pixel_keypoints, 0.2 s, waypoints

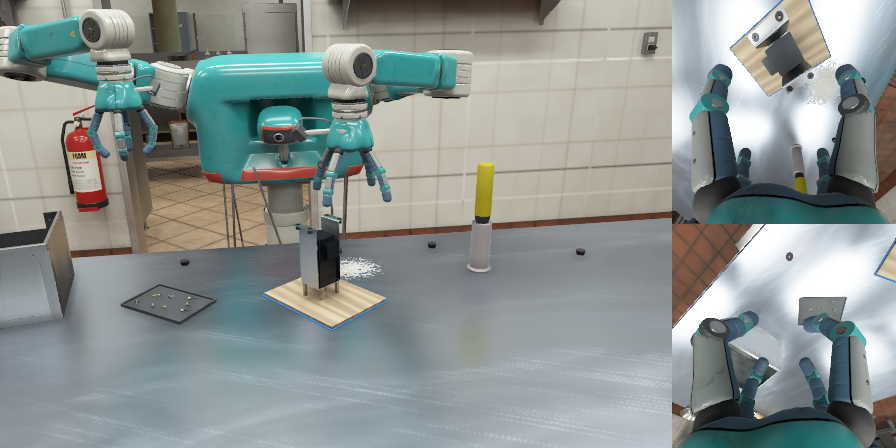R -395 -139 1019, 2 94 34, 26 32 -91, 67, tips 0 -44 123, 36 0 123, 0 36 123, -36 0 123. L 26 -61 962, 2 94 34, -83 -17 53, 126, tips 0 73 123, 73 0 123, 0 -73 123, -73 0 123. Base. Camera 1229, -2 -94 -33

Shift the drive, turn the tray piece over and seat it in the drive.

R254309488278397500251417475t500492500i515500500m500515500r485500500 L491367499463457506523480490 B500500500
